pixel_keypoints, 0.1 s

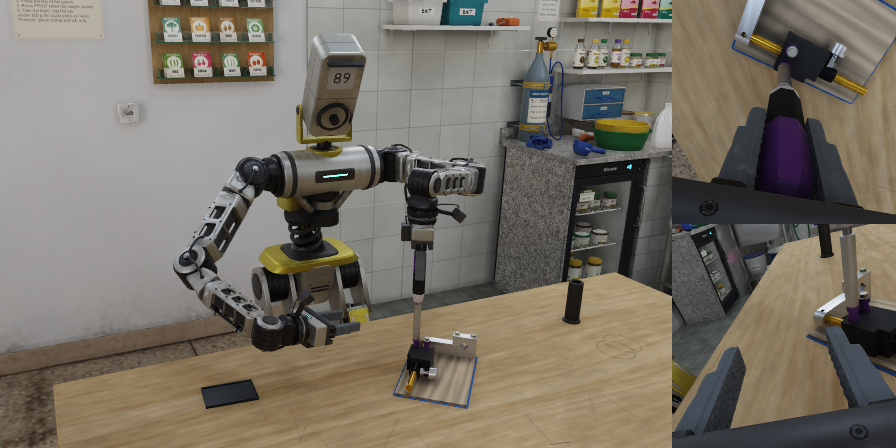R 23 224 1486, 81 -4 59, 58 26 -77, 60. L 190 109 1465, -1 95 30, -8 30 -95, 28. Base. Camera 779, 1 -95 -30

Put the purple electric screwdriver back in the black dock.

R466654500 L584496501582574510582568492 B500500500
